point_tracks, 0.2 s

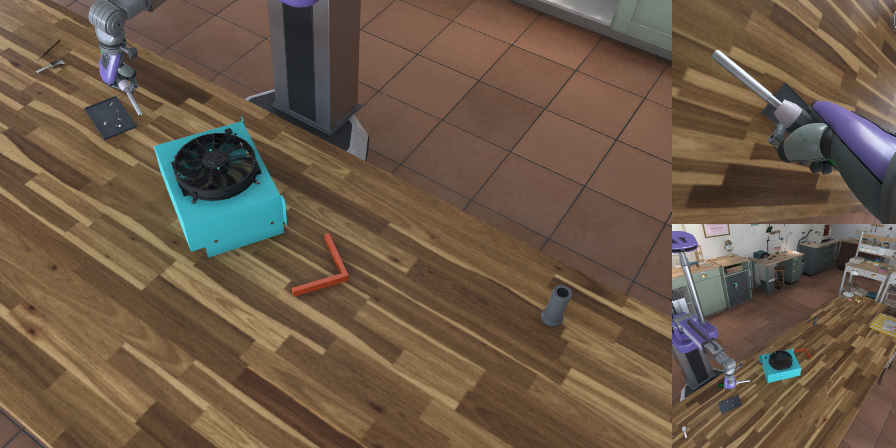R -537 -374 1897, 41 18 89, -73 65 21, 0, tips 36 64 103, 19 32 75, 5 29 74, -8 26 69, -19 29 64. Base. Camera 1344, 0 -63 -77
0: (101.7, 65.6, 1.790)
1: (136.0, 80.0, 1.895)
2: (130.9, 85.2, 1.899)
3: (0.036, 0.064, 0.103)
4: (0.019, 0.032, 0.075)
5: (0.005, 0.029, 0.074)
6: (-0.008, 0.026, 0.069)
7: (-0.019, 0.029, 0.064)
base: (0.000, 0.000, 0.000)

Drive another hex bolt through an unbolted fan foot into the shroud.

0: (90.0, 65.6, 1.811)
1: (121.9, 77.1, 1.921)
2: (116.9, 82.3, 1.925)
3: (0.035, 0.065, 0.103)
4: (0.019, 0.032, 0.073)
6: (-0.009, 0.026, 0.068)
7: (-0.017, 0.030, 0.058)
